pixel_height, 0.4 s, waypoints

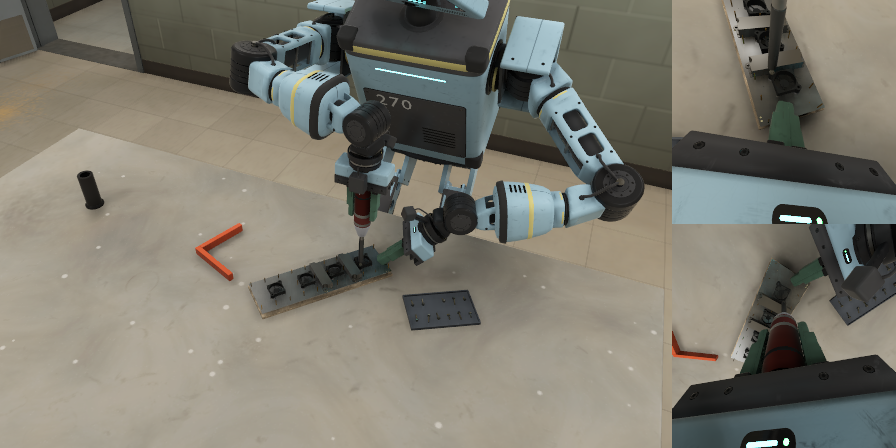R 53 738 930, -1 100 -1, 92 1 -40, 37. L 106 892 952, -75 66 4, 6 1 100, 0. Base. Camera 921, 0 64 77, 100 0 0

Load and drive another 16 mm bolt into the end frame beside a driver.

R362207193500500500490 L383258026500500499500 B500500500
